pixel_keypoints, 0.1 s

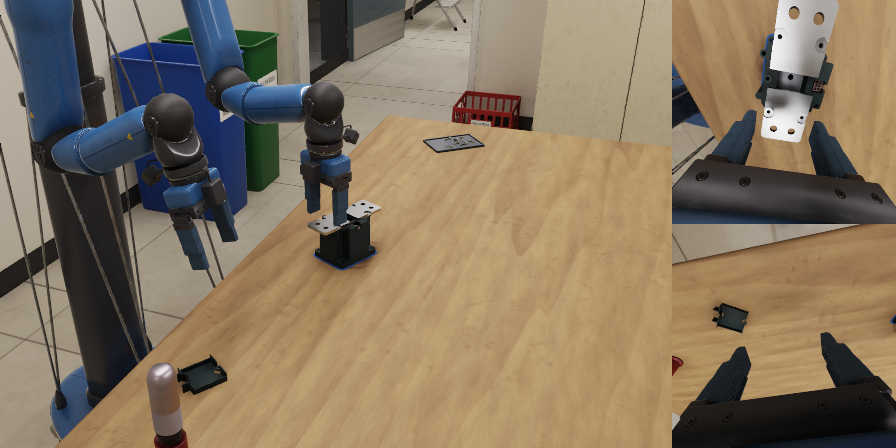R -199 39 1161, 25 90 37, 36 -44 82, 86. L -18 -24 1399, 2 89 46, 68 32 -65, 66. Base. Camera 737, -2 -89 -46

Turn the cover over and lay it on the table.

R355434500 L488379492 B500500500
